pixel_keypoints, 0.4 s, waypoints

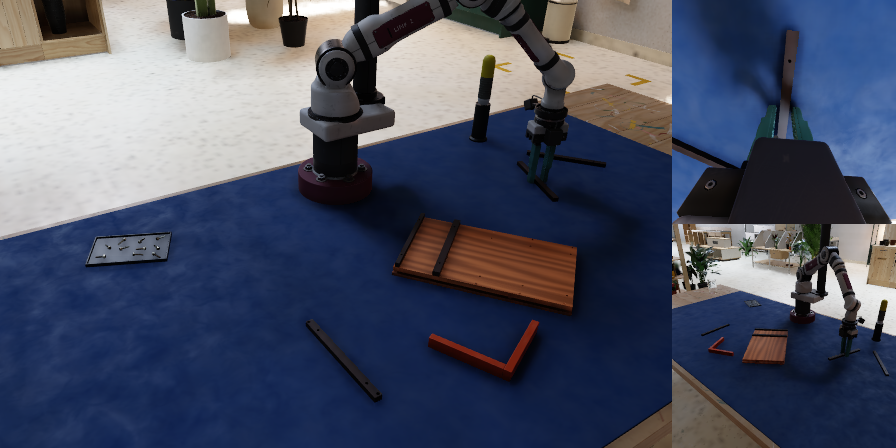R 475 -111 1397, 0 85 53, -99 9 -14, 21. Camera 653, 1 -85 -53

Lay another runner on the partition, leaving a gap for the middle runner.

R709355498703426497696427499
